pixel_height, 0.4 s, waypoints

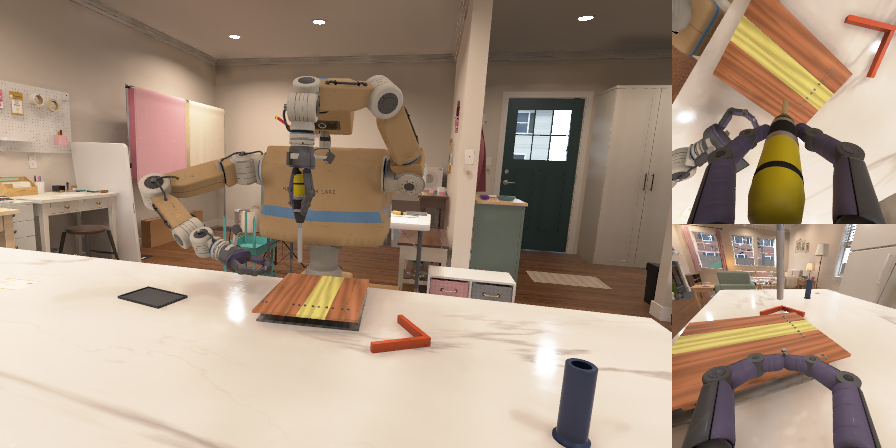R -169 292 1010, 84 20 -50, -51 0 -86, 0, tips 0 -7 129, 0 6 130. L -82 118 969, -1 100 0, 52 0 -86, 25, tips 0 20 145, 0 -21 146. Base. Camera 378, 1 16 99, 100 -4 0

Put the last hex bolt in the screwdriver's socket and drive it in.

R286275084493516490501t500502498i500497498 L299207260500500500485t500478491i500534484
